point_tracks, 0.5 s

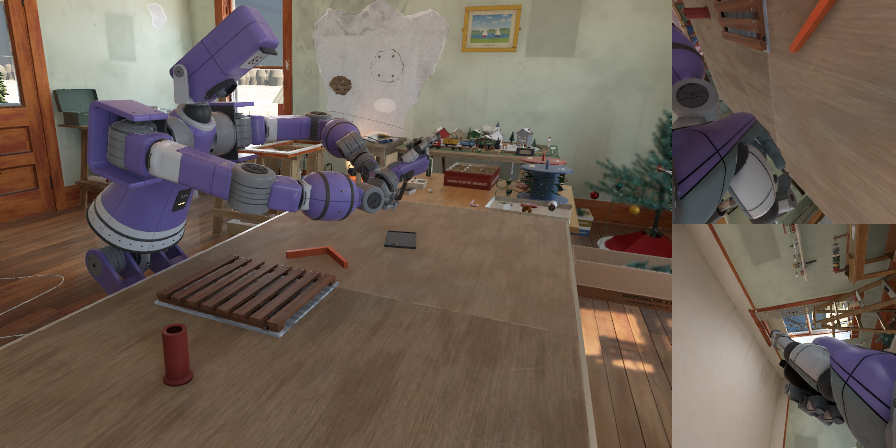R 209 -230 1200, 17 -89 43, 98 13 -11, 0, tips 67 95 80, 21 35 77, 5 29 62, -11 27 57. L 178 -61 1292, 89 47 1, 32 -62 71, 2, tips 18 -35 107, 18 -59 108, 6 -43 70, -10 -40 62. Base. Camera 1237, 2 -96 -29
0: (411.5, 172.7, 1.149)
1: (412.3, 132.9, 1.201)
2: (420.1, 133.8, 1.199)
3: (0.067, 0.095, 0.080)
4: (0.021, 0.035, 0.077)
5: (0.005, 0.029, 0.062)
6: (-0.011, 0.027, 0.057)
10: (361.0, 180.9, 1.292)
11: (400.3, 198.8, 1.300)
12: (398.5, 203.4, 1.285)
13: (0.018, -0.035, 0.107)
14: (0.018, -0.059, 0.108)
15: (0.006, -0.043, 0.070)
16: (-0.010, -0.040, 0.062)
base: (0.000, 0.000, 0.000)

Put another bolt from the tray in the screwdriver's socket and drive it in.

0: (412.8, 168.0, 1.138)
1: (413.5, 128.1, 1.191)
2: (421.4, 129.0, 1.189)
3: (0.064, 0.096, 0.079)
4: (0.021, 0.034, 0.073)
5: (0.005, 0.030, 0.060)
6: (-0.011, 0.028, 0.056)
10: (352.2, 176.3, 1.292)
11: (391.5, 194.2, 1.301)
12: (389.6, 198.9, 1.285)
13: (0.018, -0.034, 0.107)
15: (0.006, -0.043, 0.073)
16: (-0.010, -0.040, 0.066)
